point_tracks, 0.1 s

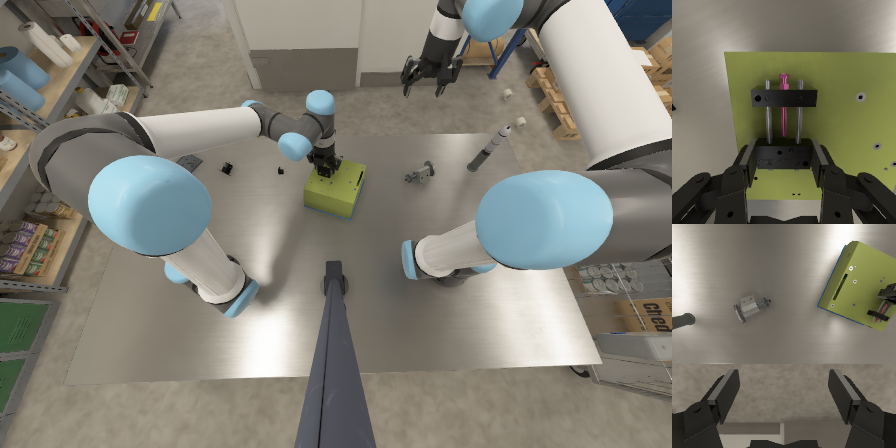R 251 -381 647, 0 39 92, -100 3 -1, 85. L -42 -212 854, -1 39 92, 95 29 -12, 51. Camera 840, 0 -39 -92
0: (439.7, 44.4, 0.536)
1: (439.9, 90.7, 0.647)
2: (403.7, 91.5, 0.646)
10: (322.4, 144.9, 0.744)
11: (332.6, 169.8, 0.850)
12: (315.2, 164.9, 0.858)

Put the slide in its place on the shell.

0: (439.8, 44.4, 0.536)
1: (439.9, 90.7, 0.647)
2: (403.7, 91.5, 0.646)
10: (322.4, 144.9, 0.744)
11: (334.5, 170.3, 0.849)
12: (313.3, 164.4, 0.859)
